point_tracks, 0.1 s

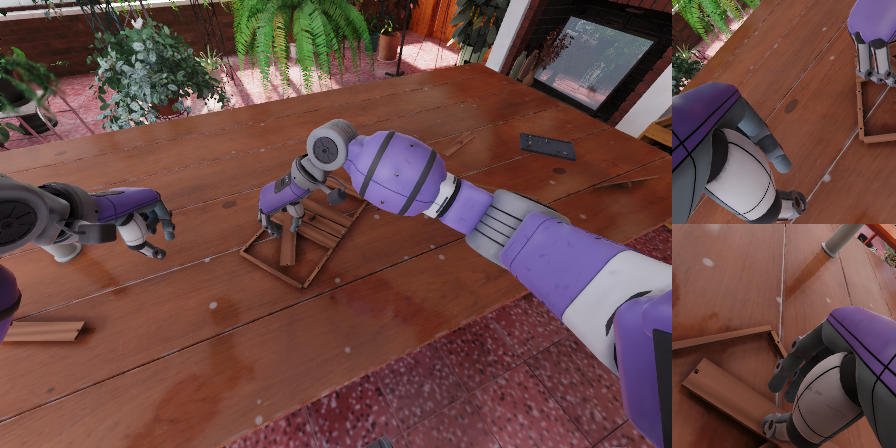R -107 8 564, 0 60 80, -100 7 -6, 18, tips 15 30 125, 24 63 125, 6 63 125, -10 40 66. L -280 30 430, 0 64 77, -3 77 -64, 10, tips 15 -29 125, 15 -64 125, 6 -43 74, -10 -40 66. Base. Head -23 50. Camera 480, 0 -64 -77
0: (274.6, 187.4, 0.468)
1: (293.7, 226.3, 0.566)
2: (275.6, 227.6, 0.563)
3: (0.015, 0.030, 0.125)
4: (0.024, 0.063, 0.125)
5: (0.006, 0.063, 0.125)
6: (-0.010, 0.040, 0.066)
10: (116.0, 186.4, 0.338)
11: (158.5, 249.1, 0.421)
12: (166.7, 234.3, 0.439)
13: (0.015, -0.029, 0.125)
14: (0.015, -0.064, 0.125)
15: (0.006, -0.043, 0.074)
16: (-0.010, -0.040, 0.066)
base: (0.000, 0.000, 0.000)
head: (-0.404, 0.873)

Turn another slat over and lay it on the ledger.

0: (274.6, 187.4, 0.468)
1: (294.0, 226.3, 0.566)
2: (275.3, 227.7, 0.563)
3: (0.015, 0.029, 0.125)
4: (0.024, 0.065, 0.125)
5: (0.006, 0.065, 0.125)
10: (116.0, 186.4, 0.338)
11: (158.5, 249.1, 0.421)
12: (166.7, 234.4, 0.439)
13: (0.015, -0.030, 0.124)
14: (0.016, -0.064, 0.125)
16: (-0.010, -0.040, 0.065)
